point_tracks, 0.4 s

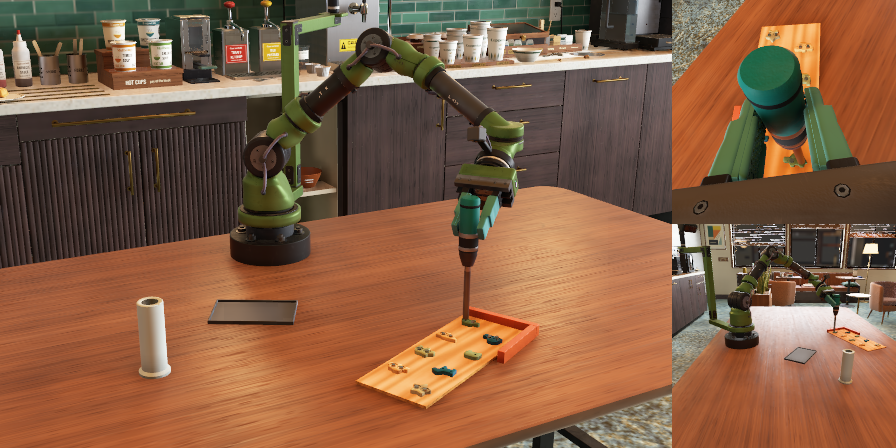R 220 5 1412, -38 74 -56, -89 -13 44, 32. Camera 605, 0 -95 -30
0: (489.5, 174.7, 1.479)
1: (484.3, 228.4, 1.401)
2: (453.7, 224.3, 1.424)

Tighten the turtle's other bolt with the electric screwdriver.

0: (488.7, 177.4, 1.481)
1: (473.7, 230.1, 1.410)
2: (462.0, 228.4, 1.419)
